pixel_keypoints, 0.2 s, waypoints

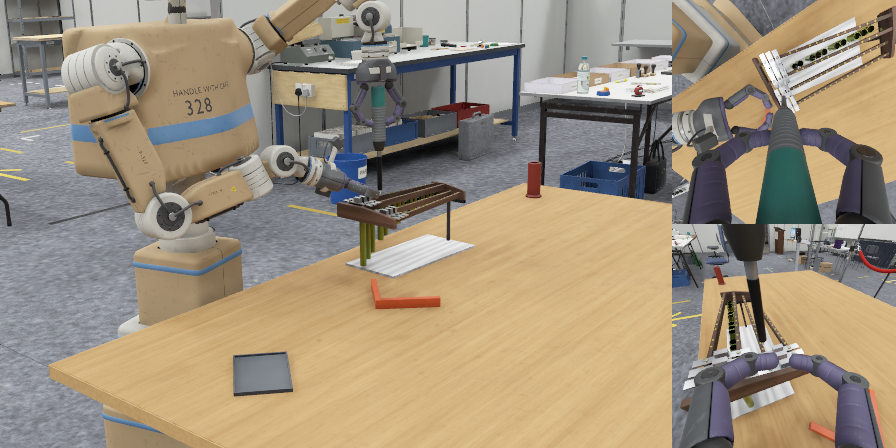R 84 -68 1885, 86 26 45, 39 23 -89, 10, tips 0 -14 130, 0 13 131. L 93 -211 1883, 6 97 22, 92 -14 37, 24, tips 0 22 130, 0 -19 131. Base. Camera 640, -3 -96 -27

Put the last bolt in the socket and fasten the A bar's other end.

R492436504536459504542464500t500501500i500500500 L544296509551376509541379509t500487493i500522486 B500500500
